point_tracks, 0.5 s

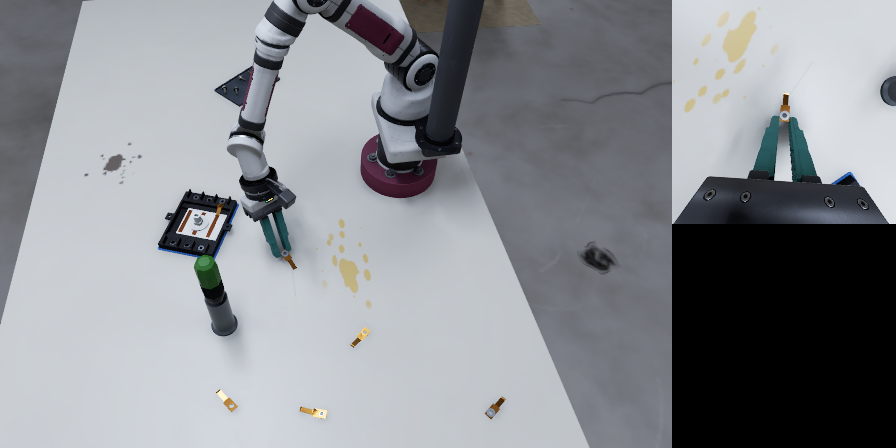R -110 48 1084, 19 78 59, -78 48 -39, 13. Camera 1661, 1 -62 -78
0: (264.1, 198.1, 1.013)
1: (286.8, 242.8, 1.091)
2: (273.0, 251.1, 1.077)

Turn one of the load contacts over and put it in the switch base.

0: (275.4, 209.7, 0.995)
1: (286.8, 245.4, 1.093)
2: (274.5, 252.8, 1.082)
